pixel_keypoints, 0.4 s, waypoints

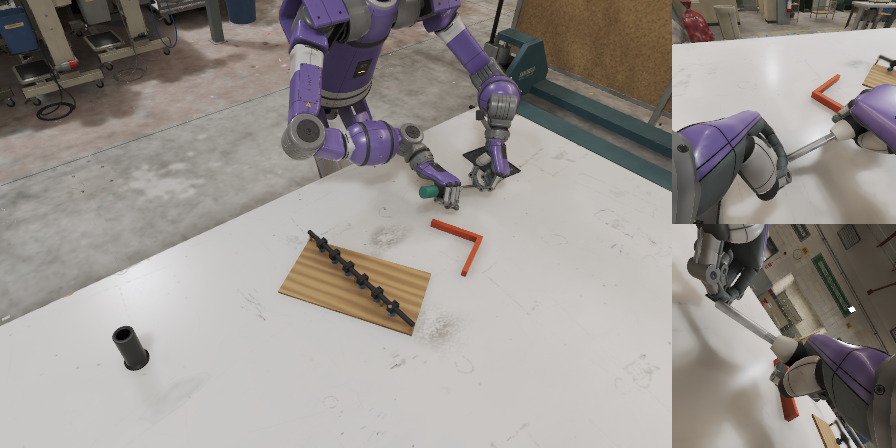R 286 -26 1206, 6 99 15, 69 7 -72, 0, tips 35 63 103, 20 37 69, 5 36 68, -9 33 62. L 381 -102 1286, -54 67 51, -53 -74 41, 0, tips 17 -42 106, 19 -52 107, 7 -45 64, -10 -43 57. Base. Camera 1596, 1 -72 -69

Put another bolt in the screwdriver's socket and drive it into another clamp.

R608413501605482501612483501t499501499i501509488m500507489r499510491 L665395495631438496637449494t501494497i501504498m500500499r500500500 B500500500
